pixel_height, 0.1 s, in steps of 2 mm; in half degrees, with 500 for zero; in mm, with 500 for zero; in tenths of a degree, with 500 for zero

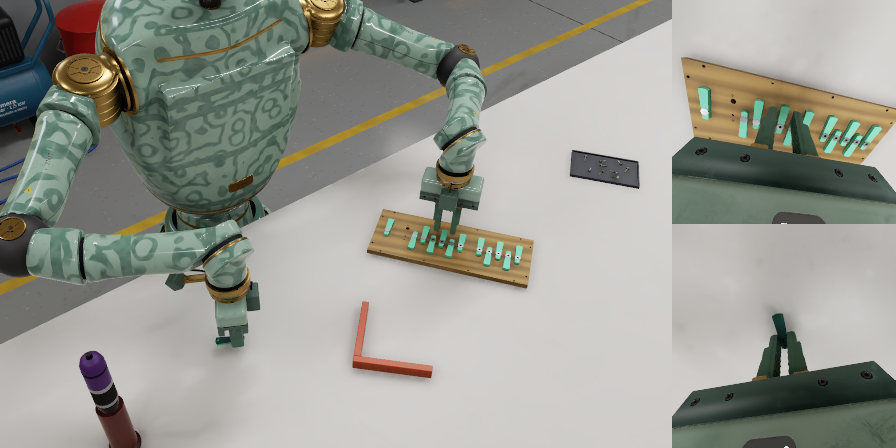R -163 917 704, 1 100 0, -15 0 99, 11. L 221 905 968, 0 100 0, 96 0 -29, 21. Base. Camera 1704, 0 68 73, 100 -1 0

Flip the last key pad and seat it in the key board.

R239324405505503495497 L440217411495497508500
